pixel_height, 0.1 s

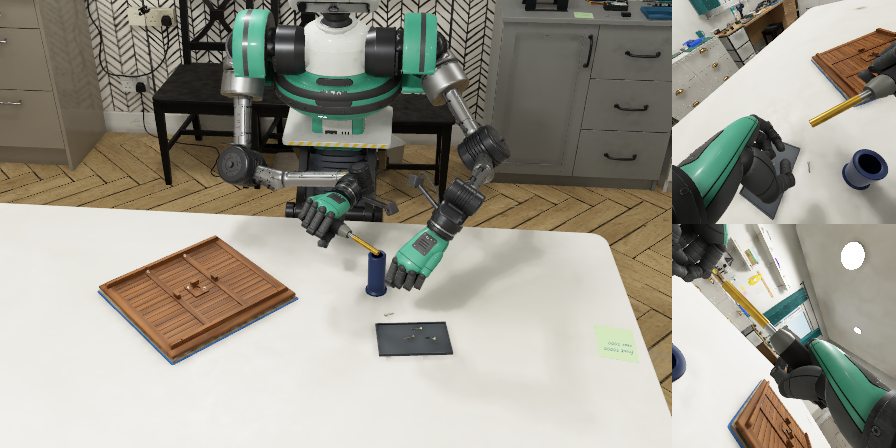R -57 899 1338, -54 67 -51, -20 -69 -70, 0, tips 36 65 102, 20 37 70, 5 35 70, -9 29 68, -21 28 68. L 129 922 1245, -18 95 24, 68 -6 73, 4, tips 17 -33 107, 18 -61 108, 6 -43 74, -10 -40 65, -22 -40 57. Base. Camera 1027, 0 53 85, 100 0 0

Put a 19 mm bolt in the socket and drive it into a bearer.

R305224168508507507500t498506497i501508483m500509482r498512478l498512478 L403280097484494508502t500502500i500499500m500500500r500500500l500500502 B500500500
